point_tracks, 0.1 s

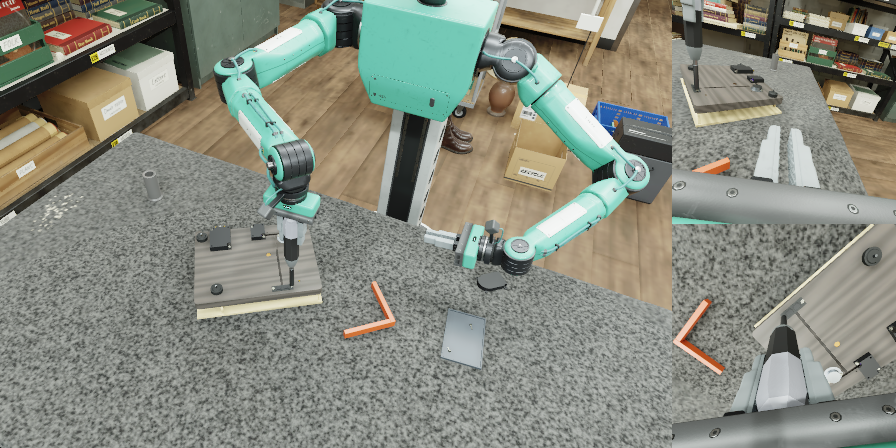R -98 27 1053, -6 72 69, -94 -26 19, 32. L 235 31 1176, -91 -21 35, 40 -64 66, 9. Base. Camera 1751, 6 -72 -69
0: (290.8, 194.1, 0.970)
1: (301.9, 238.4, 1.047)
2: (280.2, 232.0, 1.058)
10: (478.1, 246.6, 1.134)
11: (430.7, 231.6, 1.185)
12: (427.5, 239.3, 1.166)
base: (0.000, 0.000, 0.000)

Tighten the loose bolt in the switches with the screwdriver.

0: (290.9, 194.9, 0.973)
1: (299.7, 238.4, 1.051)
2: (282.3, 233.3, 1.059)
10: (478.1, 246.6, 1.134)
11: (430.7, 231.5, 1.186)
12: (427.5, 239.3, 1.166)
